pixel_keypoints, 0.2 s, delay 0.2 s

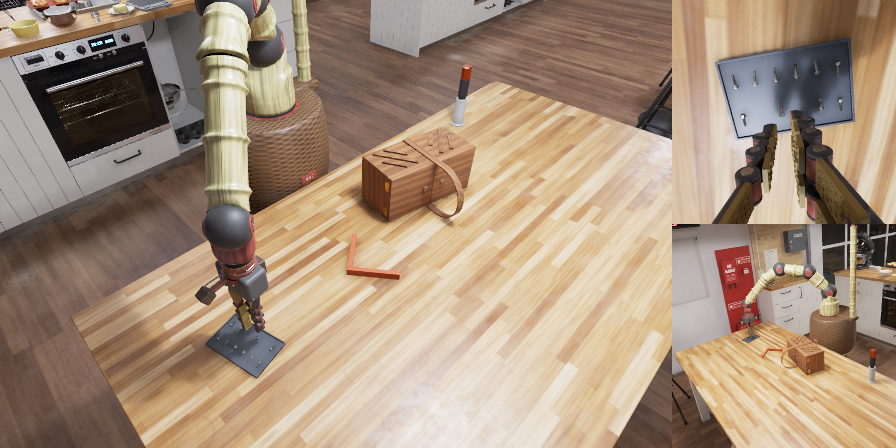R -173 206 924, 3 73 68, -76 -42 49, 14. Base. Camera 1587, -2 -74 -67

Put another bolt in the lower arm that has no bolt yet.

R406607510421664509410652508 B500500500
